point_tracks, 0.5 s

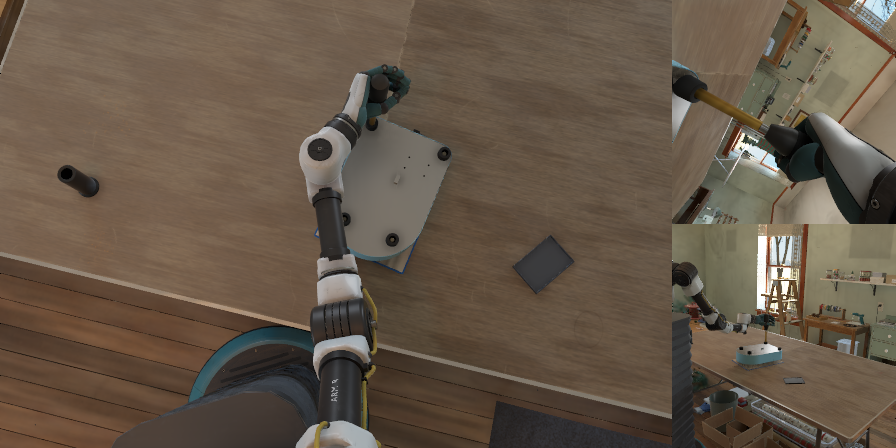R 125 -258 1095, 94 -24 22, -28 -94 17, 0, tips 16 43 122, 21 49 125, 5 44 122, -13 47 121, -27 59 109. Base. Camera 1259, 0 -19 -98
0: (341.4, 100.1, 1.068)
1: (402.1, 92.6, 1.093)
2: (398.9, 83.2, 1.097)
3: (0.016, 0.043, 0.122)
4: (0.021, 0.049, 0.125)
5: (0.005, 0.044, 0.122)
6: (-0.013, 0.047, 0.121)
7: (-0.027, 0.059, 0.109)
base: (0.000, 0.000, 0.000)

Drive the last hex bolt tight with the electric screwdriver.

0: (341.2, 103.0, 1.075)
1: (401.5, 95.5, 1.100)
2: (398.4, 86.1, 1.104)
3: (0.024, 0.062, 0.114)
4: (0.018, 0.027, 0.112)
5: (0.004, 0.042, 0.121)
